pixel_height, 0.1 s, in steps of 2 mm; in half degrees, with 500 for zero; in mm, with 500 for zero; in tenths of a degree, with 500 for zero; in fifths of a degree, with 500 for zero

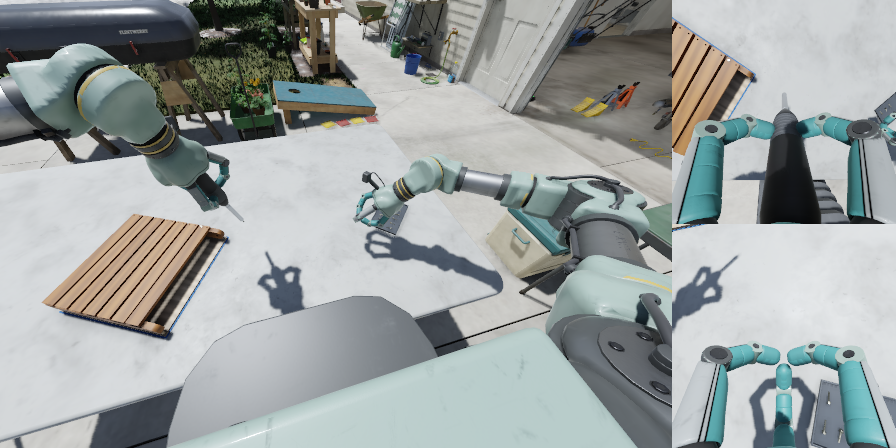R 68 512 440, -65 76 6, 57 43 70, 10, tips 0 -13 133, 11 6 132, -11 6 132. L -269 337 363, 4 96 29, 59 -25 77, 27, tips 0 23 132, 17 -10 132, -19 -11 132. Base. Head -15 50. Camera 1357, 0 77 63, 100 0 0

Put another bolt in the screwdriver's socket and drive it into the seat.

R370216419494505474499t500500500i500500500m500500500 L188199504510521506485t500485490i482511486m519512486 B500500500 E501500
